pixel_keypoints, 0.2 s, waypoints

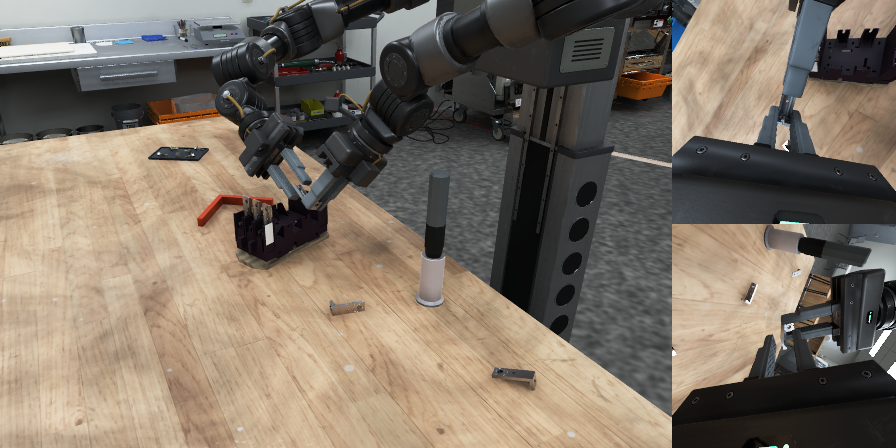R -64 -64 929, 52 74 -44, 63 -67 -39, 24. L -33 -37 905, -62 68 39, 58 7 81, 17. Base. Camera 540, -1 -90 -44

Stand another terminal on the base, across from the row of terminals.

R429371500453457500471426498 L526384500482465492474464508 B500500501
